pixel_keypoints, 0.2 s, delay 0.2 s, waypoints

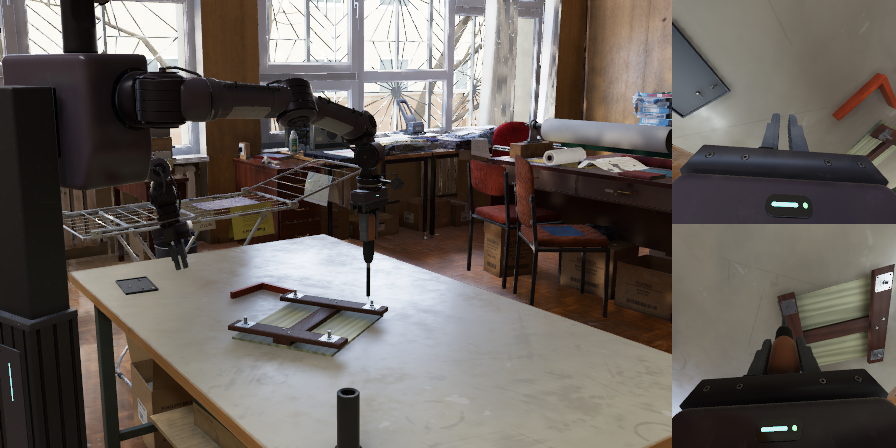R 86 28 1920, 0 98 21, -58 17 -80, 34. L -450 120 2153, 24 97 5, 97 -24 -9, 12. Base. Camera 651, 0 -98 -21

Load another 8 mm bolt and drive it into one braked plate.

R532449501534516495529518508 L327500516340558524331562514 B500500500
